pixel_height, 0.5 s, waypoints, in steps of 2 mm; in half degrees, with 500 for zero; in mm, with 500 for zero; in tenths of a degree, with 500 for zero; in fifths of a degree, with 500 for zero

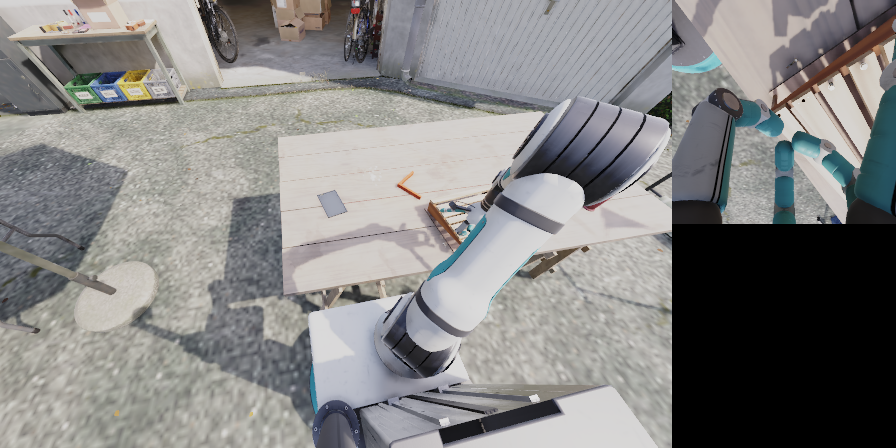R 478 689 445, 0 100 -1, 96 1 29, 13, tips 0 -14 133, 112 -36 130, 9 12 132, -8 12 132, -113 -37 129. Base. Head -11 55. Camera 1573, 0 82 58, 100 0 0

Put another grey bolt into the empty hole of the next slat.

R451225445500467500494t500501500i498500503m499499500r501498500l504502504 B500500500
